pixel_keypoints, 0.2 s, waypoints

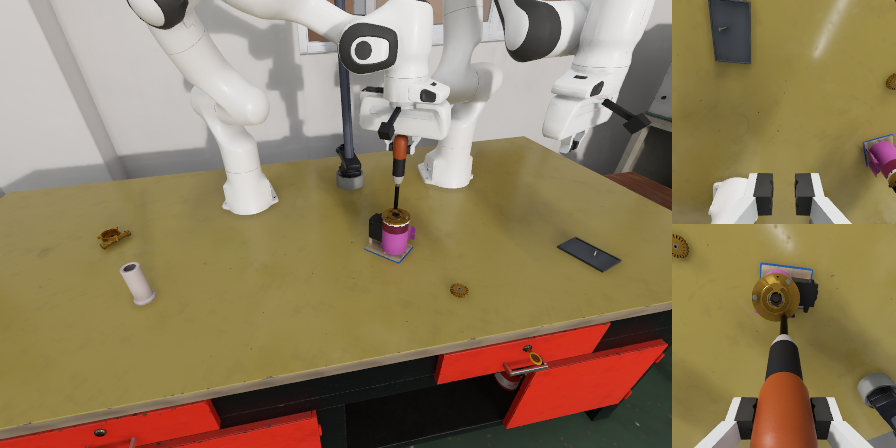R 149 -178 756, 4 82 57, -87 -26 43, 34. L 495 -167 692, 4 83 56, -84 33 -43, 14. Camera 563, -4 -83 -56

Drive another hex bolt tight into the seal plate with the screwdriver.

R567306504572389506553385502 L753291500727383501736378501
